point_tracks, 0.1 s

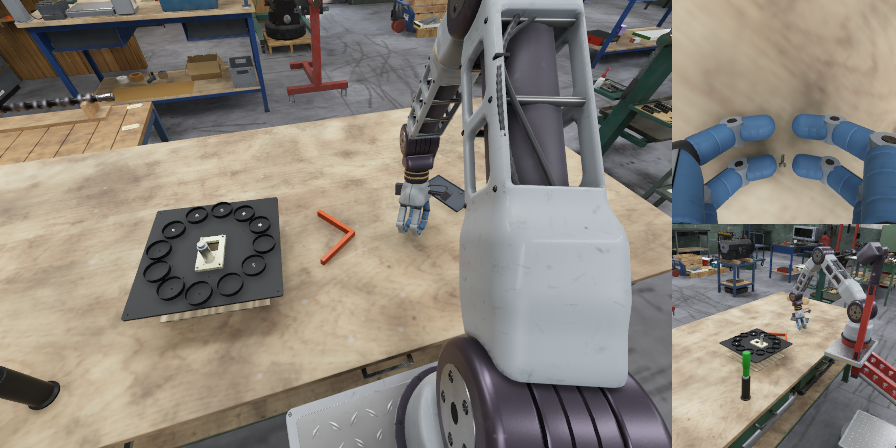R 214 20 794, 7 88 47, -53 44 -73, 12, tips 19 -14 130, 18 14 130, -18 14 131, -18 -14 131. Base. Head -16 48. Camera 614, 0 -67 -74
0: (414.5, 189.8, 0.737)
1: (413.8, 227.5, 0.805)
2: (410.0, 232.7, 0.782)
3: (0.019, -0.014, 0.130)
4: (0.018, 0.014, 0.130)
5: (-0.018, 0.014, 0.131)
6: (-0.018, -0.014, 0.131)
base: (0.000, 0.000, 0.000)
head: (-0.277, 0.838)

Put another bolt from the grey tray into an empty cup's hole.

0: (404.3, 188.6, 0.744)
1: (413.9, 225.9, 0.802)
2: (409.5, 231.6, 0.781)
